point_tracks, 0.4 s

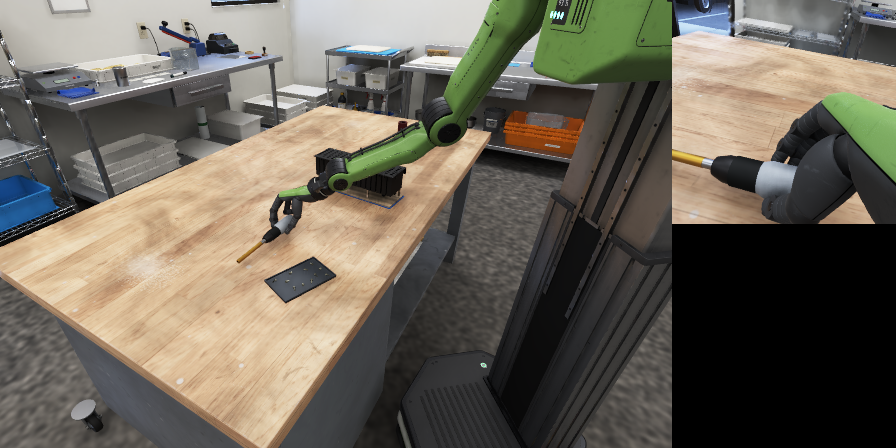R -153 5 1043, -36 91 23, -81 -42 40, 28, tips 15 23 125, 24 66 126, 6 65 125, -10 43 55. Base. Camera 606, 0 -84 -54
0: (294.6, 184.9, 1.016)
1: (286.7, 228.3, 1.033)
2: (273.9, 221.1, 1.053)
3: (0.015, 0.023, 0.125)
4: (0.024, 0.066, 0.126)
5: (0.006, 0.065, 0.125)
6: (-0.010, 0.043, 0.055)
base: (0.000, 0.000, 0.000)

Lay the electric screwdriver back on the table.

0: (295.5, 191.0, 1.025)
1: (285.6, 232.7, 1.046)
2: (277.0, 227.8, 1.059)
3: (0.018, 0.045, 0.119)
4: (0.023, 0.053, 0.122)
5: (0.006, 0.057, 0.122)
6: (-0.010, 0.043, 0.056)
